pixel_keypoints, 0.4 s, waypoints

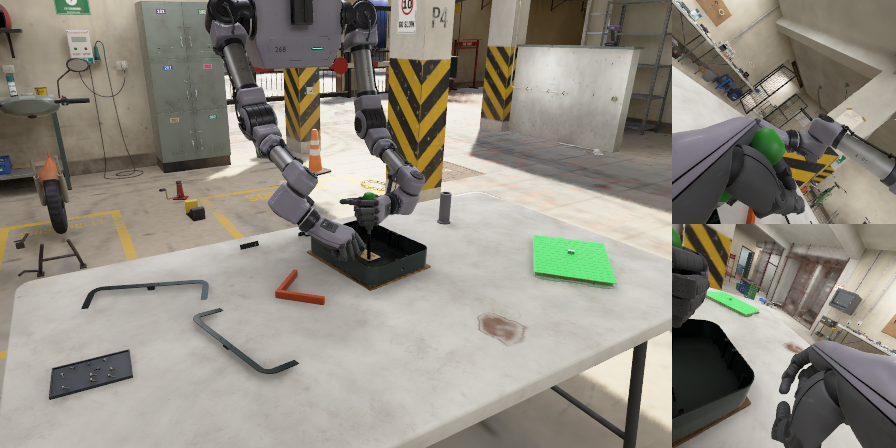R 34 94 1248, 29 84 46, 90 -7 -43, 1, tips 16 35 108, 22 58 109, 5 44 74, -11 40 66, -27 38 59. L 30 -55 1360, -99 0 -13, -12 -29 95, 4, tips 15 -19 127, 19 -33 115, 5 -43 77, -11 -39 75, -26 -36 72. Base. Camera 641, -1 -93 -37

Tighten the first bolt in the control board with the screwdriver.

R499495500509554498515553501t500500500i500500500m500500500r500500500l500500500 L552471501509471498510472504t500495500i500503498m500500497r500499491l499499487 B500500500
